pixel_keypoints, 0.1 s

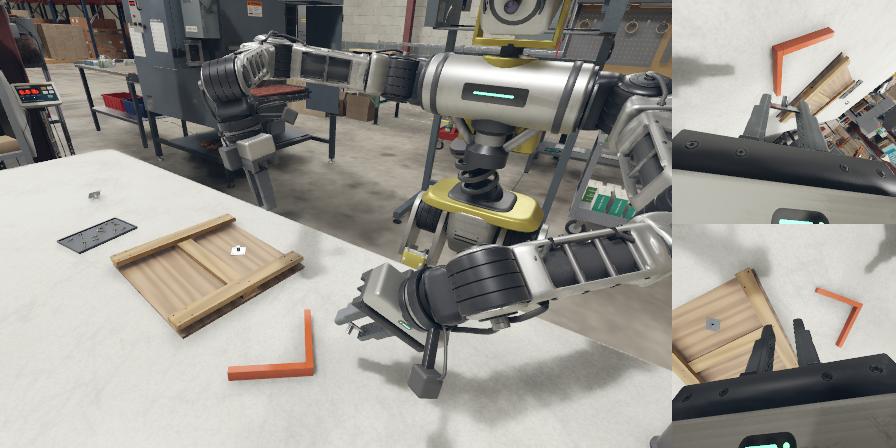R -128 -42 634, 19 86 46, 60 27 -76, 24. L 26 139 482, -55 40 73, -76 -59 -25, 31. Base. Camera 481, 4 -87 -48

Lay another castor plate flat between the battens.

R414355427433455433448460432 L567619479492627481499645462 B500500500
